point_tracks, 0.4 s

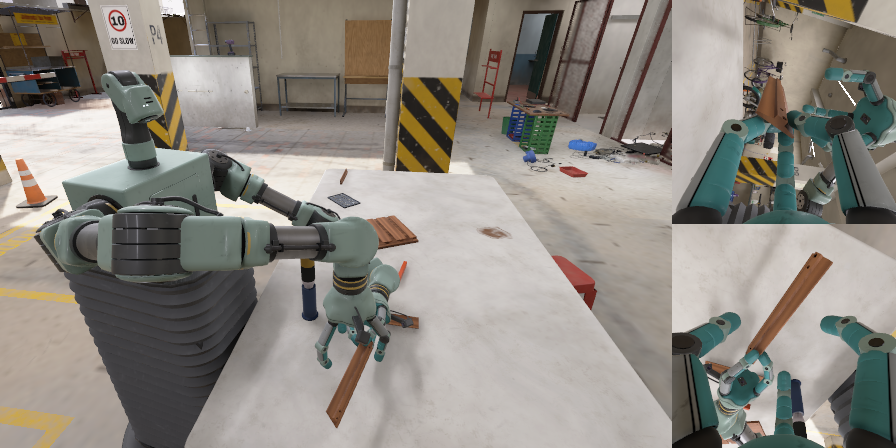R 24 237 676, 0 88 47, -95 -15 28, 92, tips 0 -59 147, 45 26 147, -44 26 146. L 56 262 769, -31 44 -84, 65 -55 -53, 0, tips 0 11 144, 3 -5 141, -7 -1 143. Base. Camera 702, 0 -88 -47
0: (348.6, 297.1, 0.619)
1: (375.6, 353.1, 0.660)
2: (320.1, 338.6, 0.691)
3: (0.000, -0.059, 0.147)
4: (0.045, 0.026, 0.147)
5: (-0.044, 0.026, 0.146)
10: (372.5, 306.9, 0.870)
11: (363.7, 340.3, 0.764)
12: (357.5, 343.7, 0.775)
13: (0.000, 0.011, 0.144)
14: (0.003, -0.005, 0.141)
15: (-0.007, -0.001, 0.143)
base: (0.000, 0.000, 0.000)

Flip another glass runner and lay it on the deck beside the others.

0: (348.5, 297.0, 0.619)
1: (370.7, 351.7, 0.663)
2: (324.5, 339.6, 0.689)
3: (0.000, -0.045, 0.147)
4: (0.038, 0.022, 0.147)
5: (-0.038, 0.022, 0.147)
10: (372.8, 302.1, 0.864)
11: (365.9, 338.3, 0.761)
12: (356.1, 335.8, 0.766)
13: (0.001, -0.004, 0.135)
14: (-0.009, 0.006, 0.132)
15: (0.010, 0.006, 0.131)
